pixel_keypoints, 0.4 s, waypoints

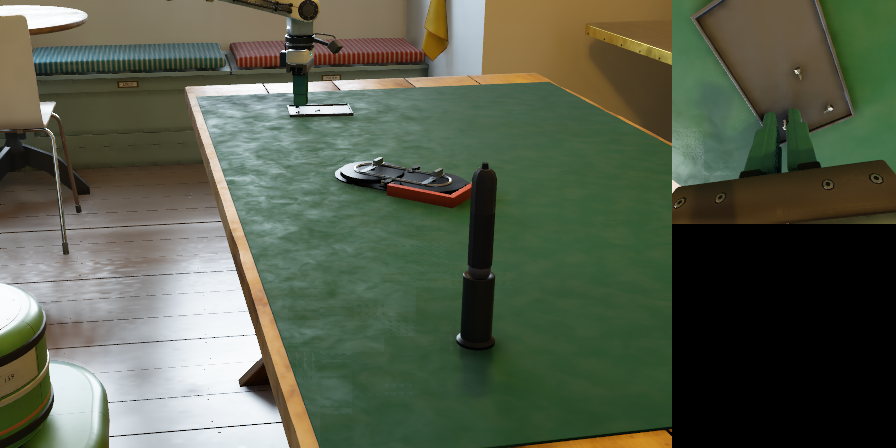R -83 -294 2438, 0 94 34, -17 33 -93, 12. Base. Camera 578, 0 -94 -34

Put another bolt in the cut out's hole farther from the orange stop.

R464244502465317500464321503
